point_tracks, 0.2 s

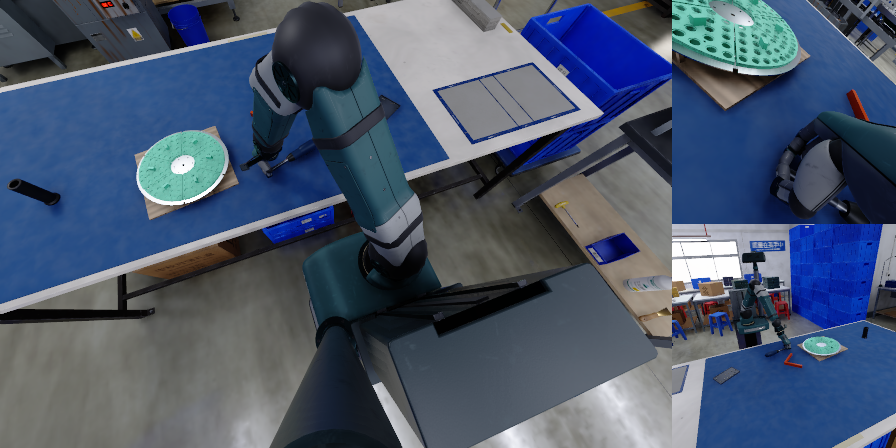R -244 -176 794, 1 56 83, -54 -69 48, 0, tips 17 41 106, 19 53 107, 7 45 63. Base. Camera 676, 0 -36 -93
0: (255.9, 144.6, 0.695)
1: (267.4, 175.1, 0.789)
2: (265.2, 171.8, 0.799)
3: (0.017, 0.041, 0.106)
4: (0.019, 0.053, 0.107)
5: (0.007, 0.045, 0.063)
base: (0.000, 0.000, 0.000)

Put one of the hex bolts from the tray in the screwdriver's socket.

0: (254.9, 145.1, 0.694)
1: (266.6, 175.6, 0.788)
2: (264.4, 172.3, 0.798)
3: (0.019, 0.047, 0.102)
4: (0.020, 0.047, 0.104)
5: (0.007, 0.044, 0.063)
